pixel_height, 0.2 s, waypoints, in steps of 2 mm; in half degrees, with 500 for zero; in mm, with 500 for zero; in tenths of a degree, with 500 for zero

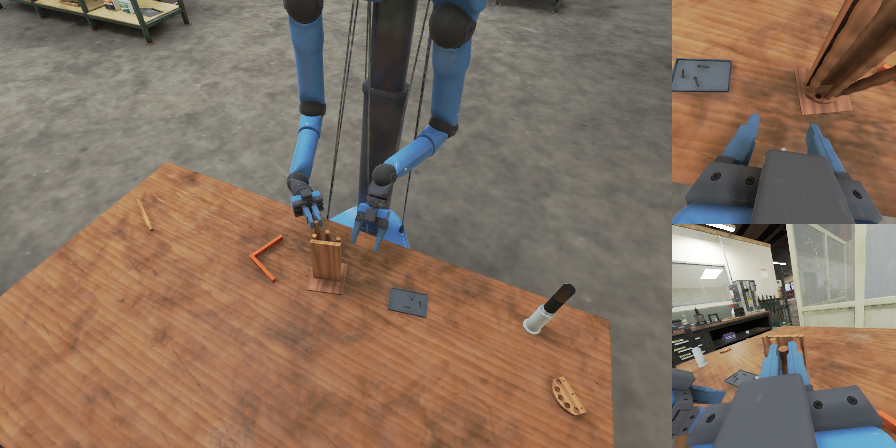R -66 774 672, 32 -15 -94, -95 -1 -32, 13. L 87 885 678, -26 74 -62, -91 2 41, 68. Base. Camera 1724, -1 76 65, 100 1 0

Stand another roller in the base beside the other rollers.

R316225477511500503487 L364242419 B500500500
